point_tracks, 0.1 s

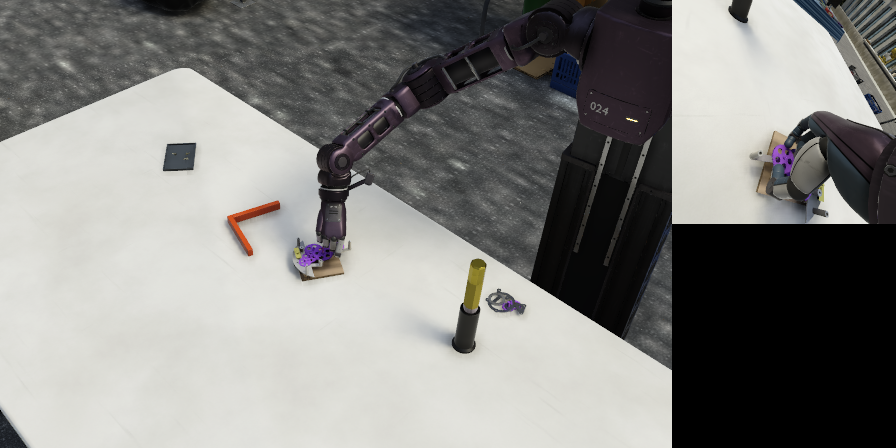R 3 52 1638, -2 64 76, -3 76 -65, 15, tips 14 20 91, 14 58 91, 5 37 56, -8 35 50, -18 34 46. Base. Camera 1164, 1 -75 -66
0: (337.8, 210.7, 1.546)
1: (336.6, 240.1, 1.649)
2: (336.1, 252.4, 1.626)
3: (0.014, 0.020, 0.091)
4: (0.014, 0.058, 0.091)
5: (0.005, 0.037, 0.056)
6: (-0.008, 0.035, 0.050)
7: (-0.018, 0.034, 0.046)
base: (0.000, 0.000, 0.000)

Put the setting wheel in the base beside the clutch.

0: (338.8, 211.2, 1.546)
1: (336.2, 240.8, 1.648)
2: (335.9, 252.3, 1.627)
3: (0.014, 0.021, 0.090)
4: (0.014, 0.056, 0.090)
7: (-0.018, 0.034, 0.045)
